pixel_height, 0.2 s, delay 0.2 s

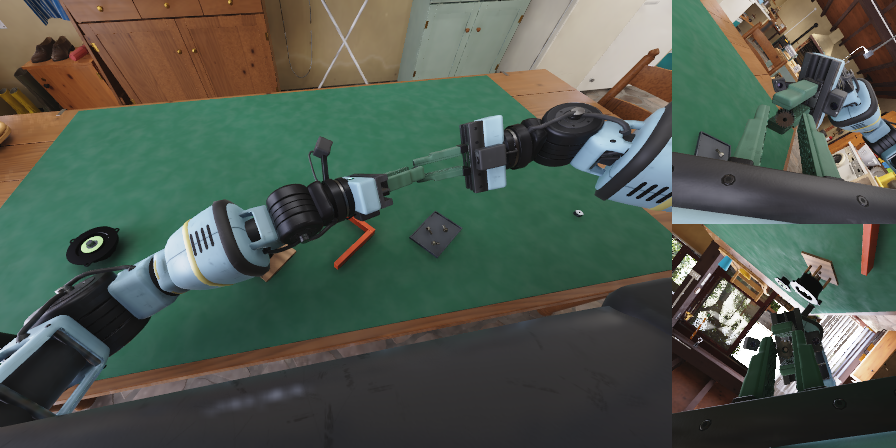R 150 288 318, -95 31 -2, 26 77 -59, 17. L 126 288 307, 91 0 42, 33 -64 -69, 29. Head -10 55. Camera 494, 0 82 57, 100 0 0

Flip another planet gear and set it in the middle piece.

R421169206500500500495 L409173207500500500497 E500500
